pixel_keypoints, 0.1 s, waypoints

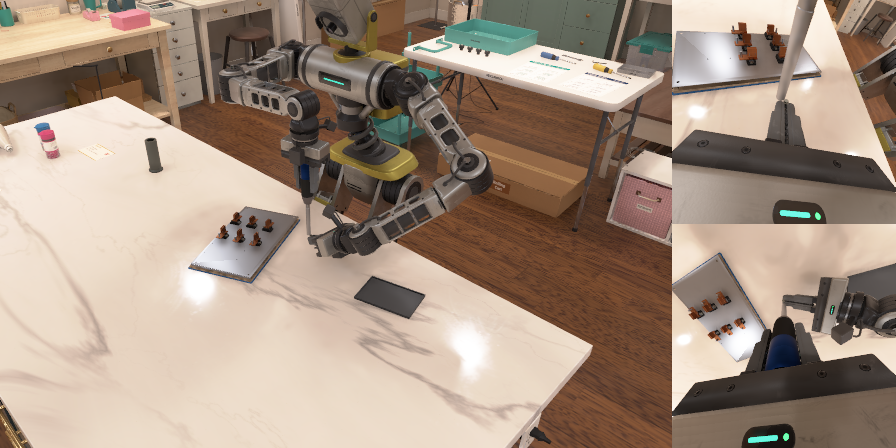R -72 -96 1426, 1 83 56, 85 29 -45, 31. L -58 41 1515, -60 2 80, 73 -37 57, 2. Base. Camera 1683, 0 -84 -54

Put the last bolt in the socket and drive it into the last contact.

R468374500467439495474442505 L505522500479521499475523501 B500500500
